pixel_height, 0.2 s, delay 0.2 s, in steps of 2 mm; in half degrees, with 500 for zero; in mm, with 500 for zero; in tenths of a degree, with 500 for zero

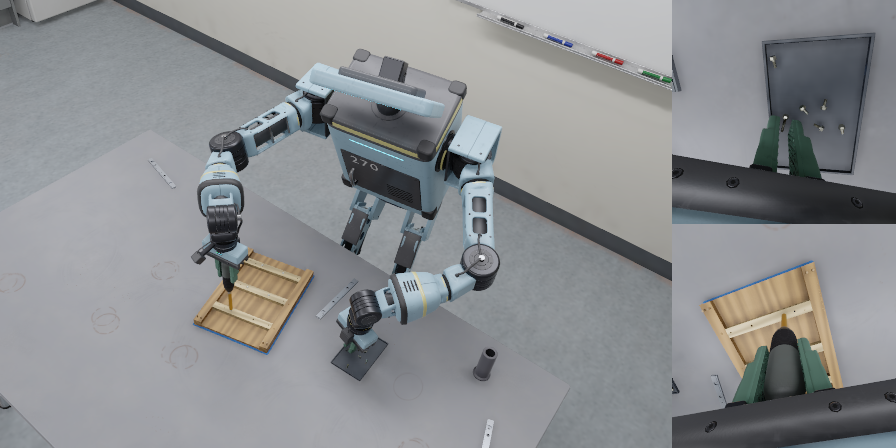R -203 1272 1083, 1 100 0, -88 1 48, 31. L 136 1427 980, -10 99 13, 63 16 -76, 12. Base. Camera 2212, 5 70 71, 100 -7 0

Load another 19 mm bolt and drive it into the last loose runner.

R227274469500500500469 L349346390500500500499 B500500500
